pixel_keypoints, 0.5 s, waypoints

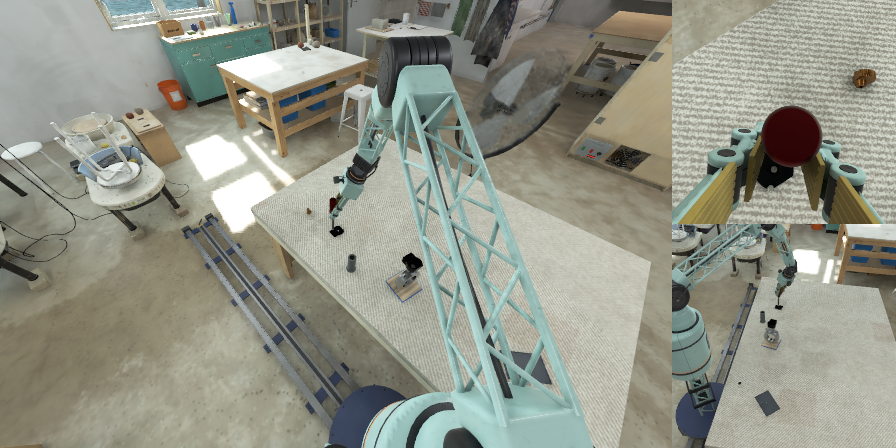R -13 -61 1181, -40 59 70, 1 -77 64, 34. Base. Head 12 50. Camera 1014, 0 -64 -77

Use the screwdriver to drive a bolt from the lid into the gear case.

R506458502496486507497477499 B500500500
